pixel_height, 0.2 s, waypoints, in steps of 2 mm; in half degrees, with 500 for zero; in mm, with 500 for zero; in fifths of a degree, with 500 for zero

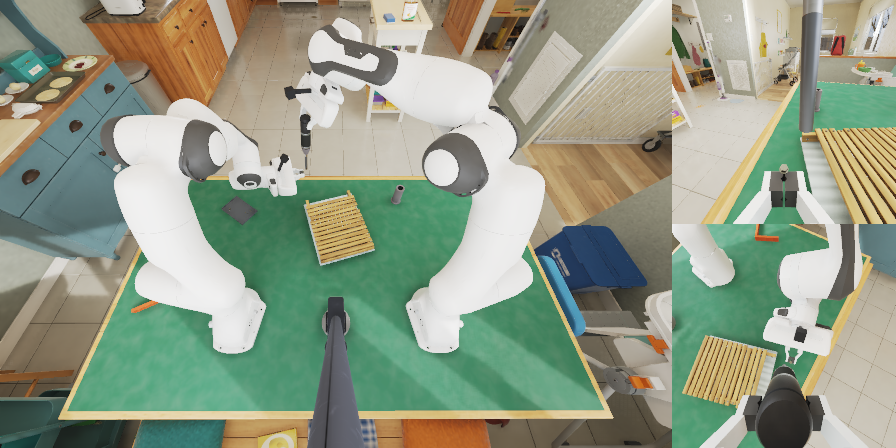R -102 486 685, -49 82 -28, -50 0 87, 36. L -153 739 681, 96 13 25, 26 0 -97, 2. Head 0 60. Camera 1656, 0 87 50, 100 0 0

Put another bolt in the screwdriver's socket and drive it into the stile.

R303119584503500503490 L300173459500500500498 E500500
